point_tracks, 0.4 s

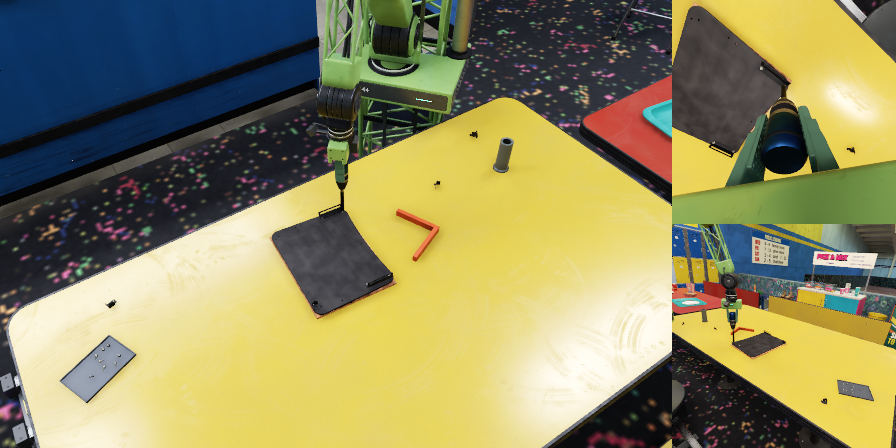R 15 -131 1555, 3 68 73, 18 -73 66, 36. Base. Camera 1971, -3 -68 -73
0: (339.7, 139.2, 1.466)
1: (338.9, 181.3, 1.536)
2: (342.6, 167.4, 1.573)
base: (0.000, 0.000, 0.000)

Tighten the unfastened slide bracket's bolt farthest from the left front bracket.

0: (339.2, 139.0, 1.466)
1: (341.4, 179.8, 1.539)
2: (339.2, 168.4, 1.570)
